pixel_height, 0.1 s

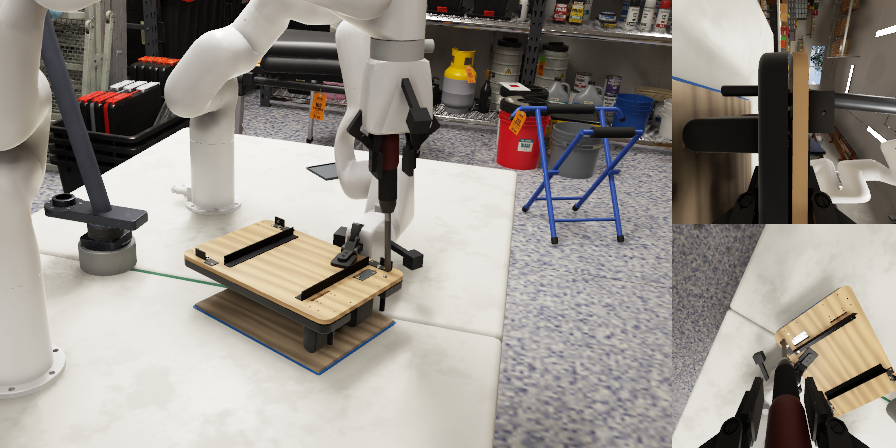R 102 329 989, 4 100 -2, -96 4 -27, 42. L 42 528 1016, -39 2 -92, -1 -100 -1, 24. Camera 610, 2 40 91, 100 -5 0

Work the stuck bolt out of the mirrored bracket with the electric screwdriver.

R392159281502557499500 L341271077504500499476
